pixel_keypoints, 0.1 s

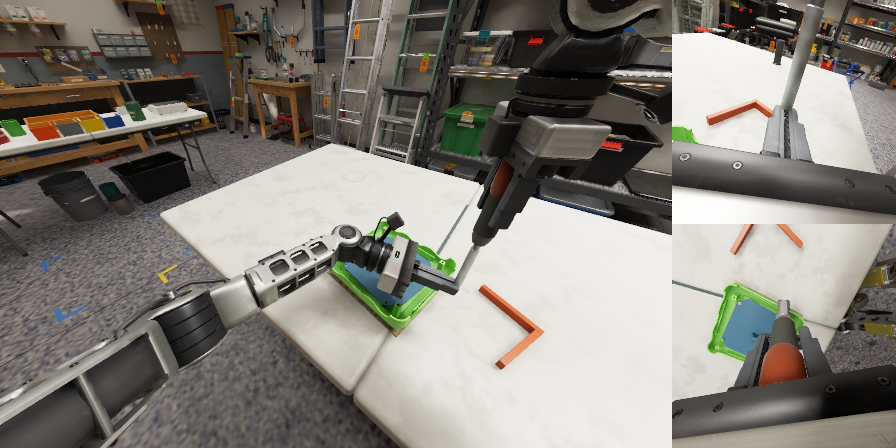R 212 -19 301, 1 79 62, -15 61 -78, 35. L 208 112 407, 91 35 -24, -41 57 -72, 3. Base. Head -6 38. Camera 469, 0 -79 -62

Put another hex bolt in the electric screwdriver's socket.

R706333500653472459659485547 L550552500612600493613581507 B500500500 E500500
